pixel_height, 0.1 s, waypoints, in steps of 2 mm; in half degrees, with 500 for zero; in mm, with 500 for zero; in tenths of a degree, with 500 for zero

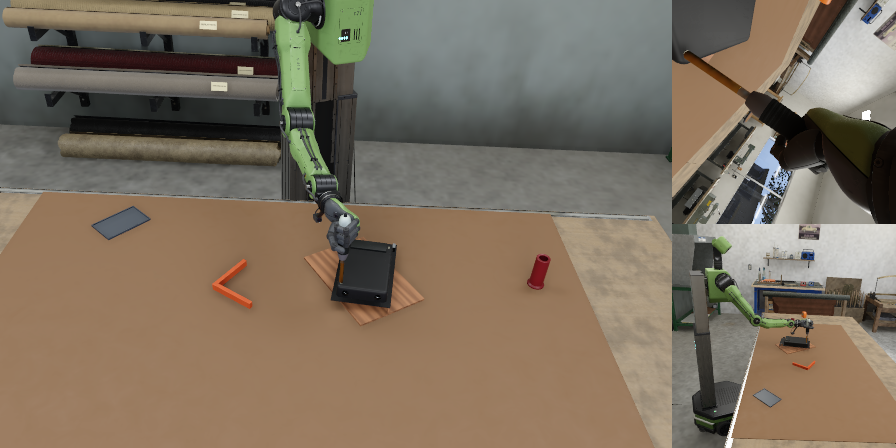R 39 961 1185, -34 5 -94, 94 4 -33, 0, tips 35 64 103, 20 38 68, 5 37 67, -9 34 61. Base. Camera 1953, 3 60 80, 100 -4 0

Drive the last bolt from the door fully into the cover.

R333248493500500500500t499502499i500507490m500510491r499507492 B500500499
